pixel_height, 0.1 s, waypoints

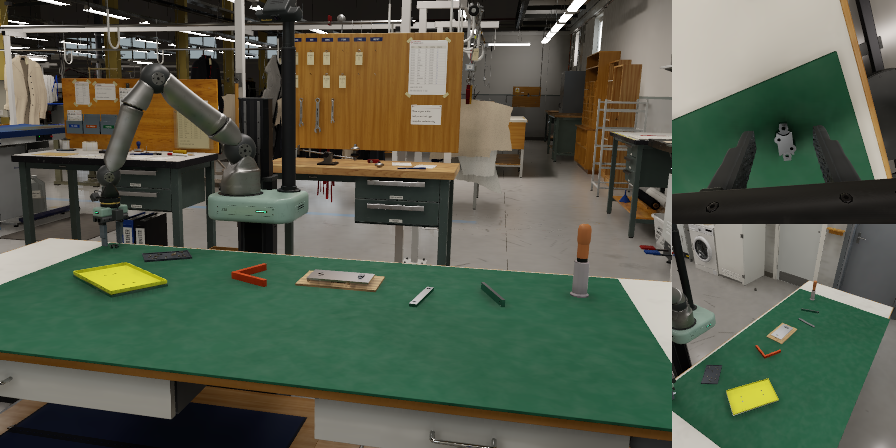R -758 507 2207, 0 100 0, 52 0 86, 52. Base. Camera 532, 0 20 98, 100 -1 0

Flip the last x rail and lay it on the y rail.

R112239030500500500500 B500501500
